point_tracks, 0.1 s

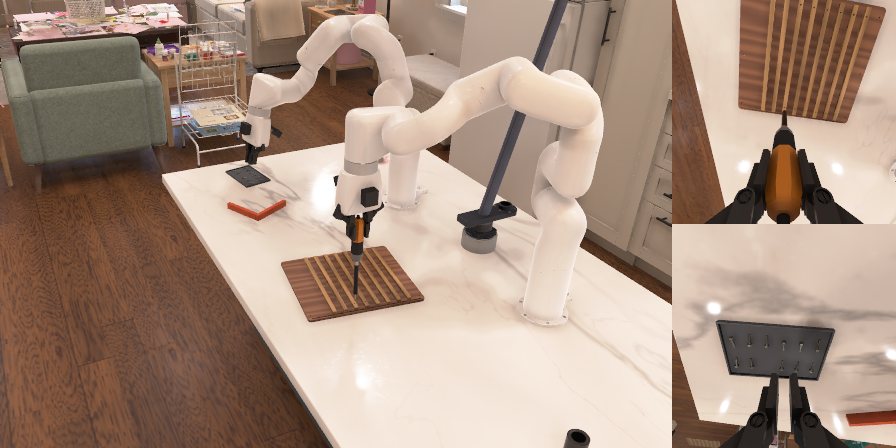R -289 -231 2237, -20 91 37, 66 40 -64, 11. L 51 9 1514, -2 87 49, 89 -21 41, 27. Camera 1740, 2 -87 -49
0: (256.3, 121.7, 2.193)
1: (248.1, 154.0, 2.247)
2: (253.3, 157.0, 2.227)
10: (359.3, 179.8, 1.455)
11: (365.8, 224.6, 1.523)
12: (348.2, 228.8, 1.504)

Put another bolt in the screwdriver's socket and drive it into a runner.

0: (256.2, 127.4, 2.203)
1: (248.1, 159.4, 2.257)
2: (253.1, 162.5, 2.237)
10: (358.8, 182.7, 1.459)
11: (360.6, 228.4, 1.522)
12: (352.7, 230.3, 1.513)
